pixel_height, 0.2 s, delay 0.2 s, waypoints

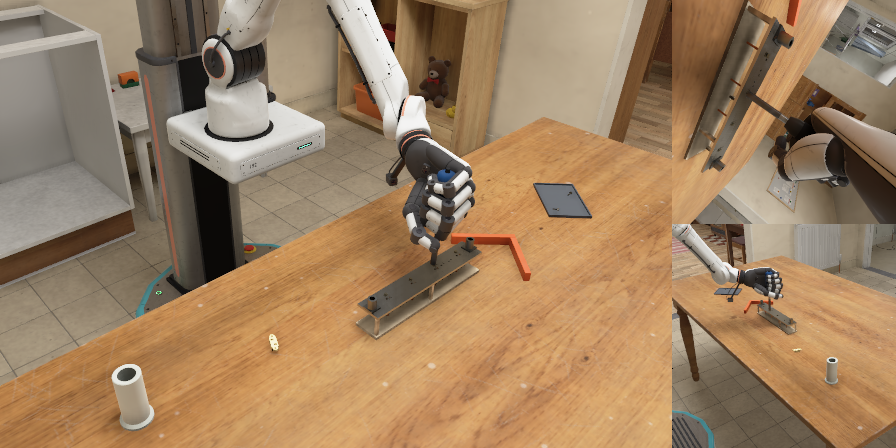R 143 553 809, -44 18 -88, 89 18 -42, 0, tips 49 91 146, 29 59 91, 8 55 93, -14 50 86, -31 49 81. Base. Camera 717, 1 55 84, 100 -1 0

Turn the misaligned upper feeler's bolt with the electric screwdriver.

R418236165500497500500t499501499i501508493m501508490r498511491l499507492 B500500500
